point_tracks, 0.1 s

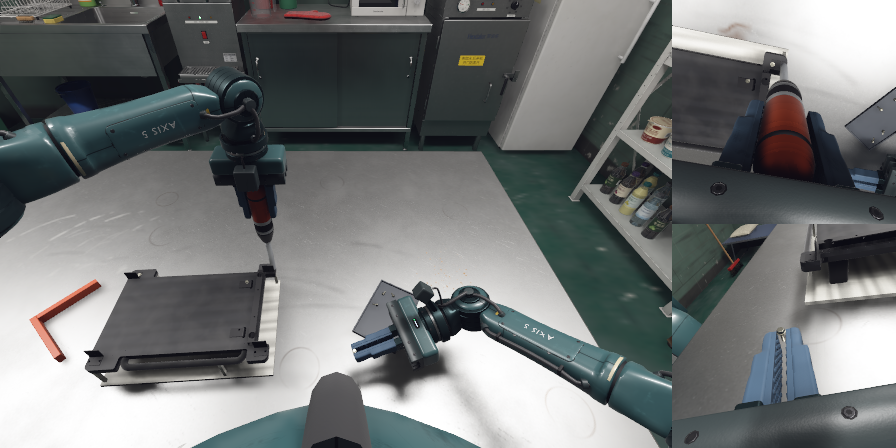R 42 222 563, -93 36 0, -26 -67 69, 6. L -136 -25 582, 0 72 70, 100 -2 2, 34. Base. Head 0 44. Camera 1385, 0 -72 -69
0: (423.2, 325.4, 0.563)
1: (361.4, 357.4, 0.554)
2: (356.8, 343.3, 0.572)
10: (246.4, 151.1, 0.498)
11: (274.5, 208.8, 0.582)
12: (244.4, 209.4, 0.581)
base: (0.000, 0.000, 0.000)
head: (0.001, 0.767)

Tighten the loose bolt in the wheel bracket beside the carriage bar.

0: (423.2, 325.4, 0.563)
1: (361.3, 357.0, 0.554)
2: (356.9, 343.7, 0.571)
10: (246.9, 152.8, 0.500)
11: (271.8, 210.3, 0.584)
12: (247.3, 210.7, 0.583)
